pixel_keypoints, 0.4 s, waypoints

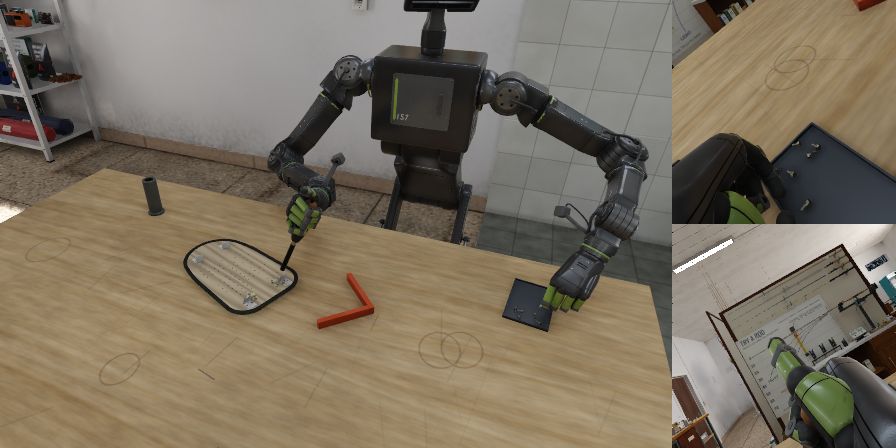R -32 3 951, 41 58 -71, -80 -14 -58, 0, tips 66 95 80, 21 32 67, 6 29 60, -11 27 59, -29 44 74. L 476 179 1033, -10 78 62, 72 -37 58, 3, tips 17 -34 106, 18 -60 108, 6 -43 75, -10 -40 66, -21 -39 60. Base. Camera 728, 0 -84 -54

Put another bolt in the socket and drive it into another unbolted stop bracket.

R463454500487502500479500500t498500501i500501496m500503499r500503496l500500499 L733560502712616500710621503t500500500i500500500m500500500r500500500l501500499 B500500500
